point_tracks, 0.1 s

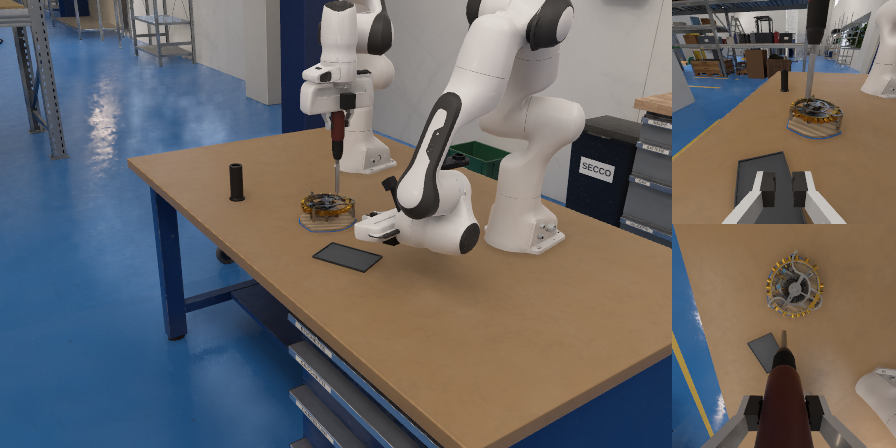R 5 -253 1587, -1 92 39, 83 -21 52, 35. L 86 -15 1519, -69 -17 70, 72 -27 64, 14. Camera 713, 2 -92 -40
0: (337.6, 73.7, 1.540)
1: (327.7, 123.5, 1.573)
2: (345.8, 120.7, 1.602)
10: (409.4, 224.9, 1.434)
11: (375.5, 214.7, 1.530)
12: (365.9, 218.4, 1.508)

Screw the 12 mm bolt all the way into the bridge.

0: (330.7, 73.6, 1.584)
1: (322.7, 121.8, 1.620)
2: (337.3, 119.5, 1.644)
10: (409.1, 225.0, 1.435)
11: (375.3, 214.6, 1.530)
12: (365.7, 218.3, 1.508)
